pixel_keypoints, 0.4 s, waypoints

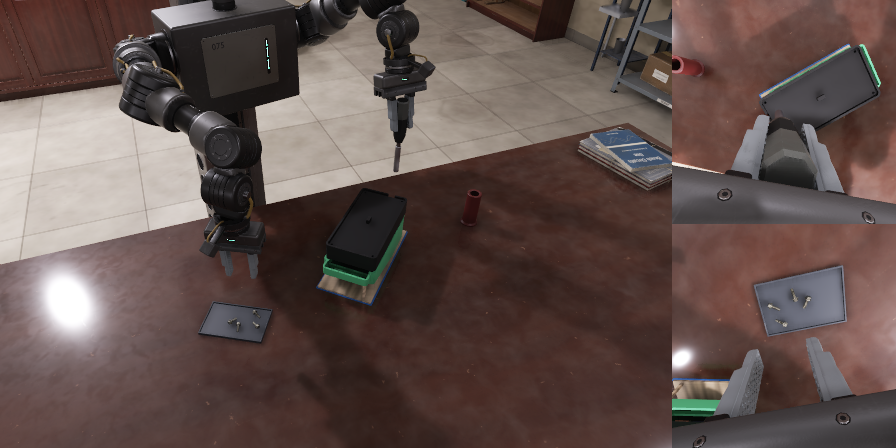R -198 97 1057, 1 77 64, -99 -9 12, 42. L 152 -232 1170, 10 89 46, -91 26 -32, 29. Base. Camera 922, 0 -77 -64

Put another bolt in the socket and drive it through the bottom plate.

R402517516419590505399570526 L562271500560350504568348496 B500500500
